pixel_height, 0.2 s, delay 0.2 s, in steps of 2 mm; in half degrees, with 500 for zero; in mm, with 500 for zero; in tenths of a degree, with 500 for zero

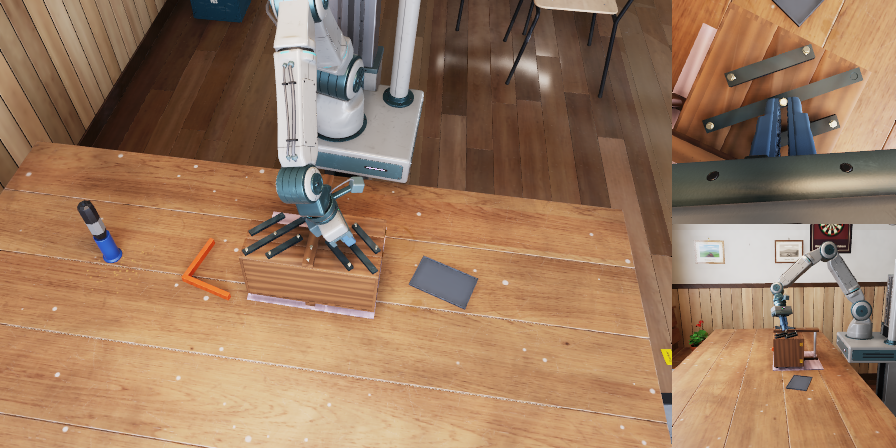R 30 961 691, 42 90 11, 35 -5 -94, 6. Base. Camera 1937, 0 80 60, 100 0 0

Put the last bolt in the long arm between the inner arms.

R348239482500500499494 B500500500
